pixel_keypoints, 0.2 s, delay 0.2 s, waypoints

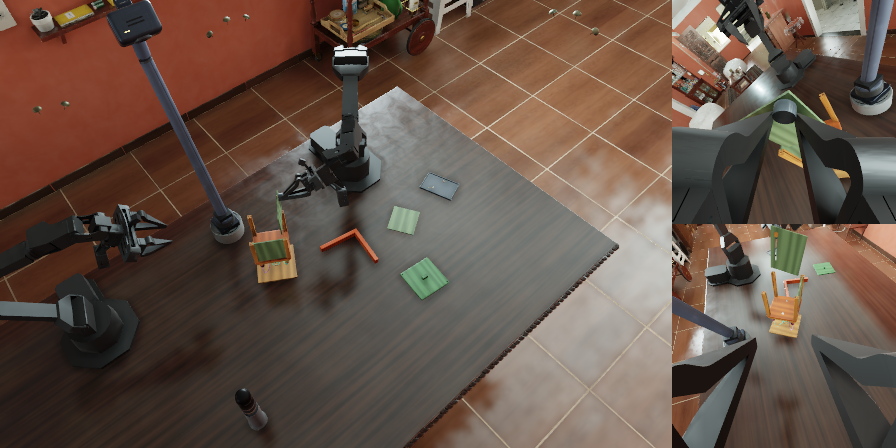R -421 27 1211, 72 8 68, 42 73 -53, 50. L -131 -73 1304, -82 56 10, -10 -31 95, 20. Camera 1317, -3 -57 -82

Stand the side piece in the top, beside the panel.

R278510501325498502333533499 L488423502451460500451464505
